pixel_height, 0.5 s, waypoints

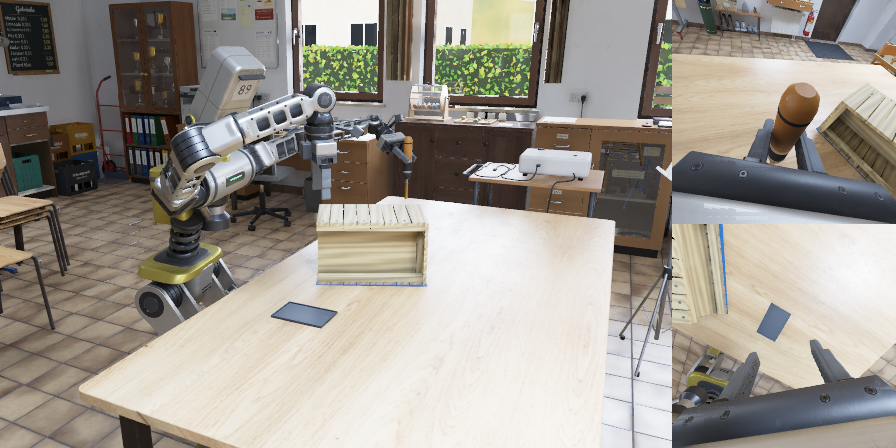R -36 307 1288, 1 100 7, 29 6 -95, 70. L 262 373 2031, 58 52 -63, -74 0 -68, 30. Base. Camera 662, 0 29 96, 100 0 0

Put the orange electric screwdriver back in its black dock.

R312201327493516501500 L409173232500498500471 B500500500
